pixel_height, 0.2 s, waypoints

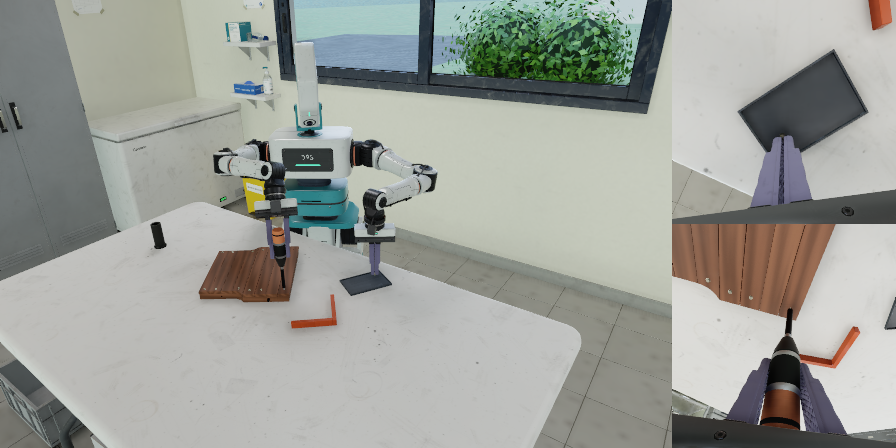R -201 710 1270, 6 84 -54, 99 0 12, 36. L 93 848 1381, -1 100 1, -100 -1 4, 2. Base. Camera 875, -2 44 90, 100 4 0

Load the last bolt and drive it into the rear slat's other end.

R279254160500500500464 L374261060500500500498 B500500500
